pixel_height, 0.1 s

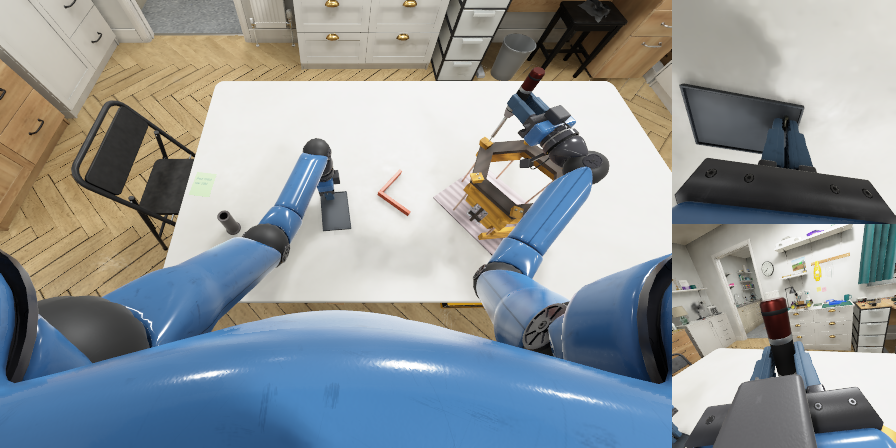R 458 471 571, -35 -2 94, 94 0 35, 30. L -22 806 504, 14 99 0, -9 1 100, 8. Base. Head 0 64. Camera 826, 0 90 44, 100 0 0

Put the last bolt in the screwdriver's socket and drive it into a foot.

R520098356500500500470 L329194018500500500501 B500500500 E501500
